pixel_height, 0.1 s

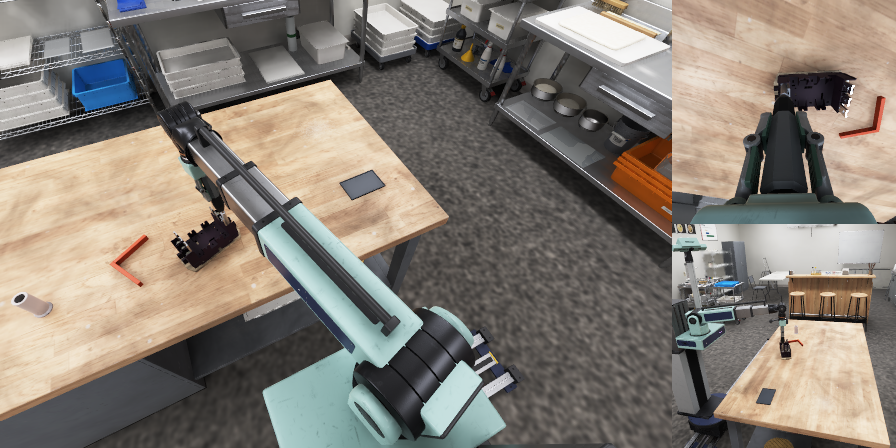R -343 667 581, 0 100 -2, -68 -1 -74, 29. Base. Camera 899, 0 82 58, 100 0 0

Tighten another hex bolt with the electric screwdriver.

R212192226500500500471 B500500500
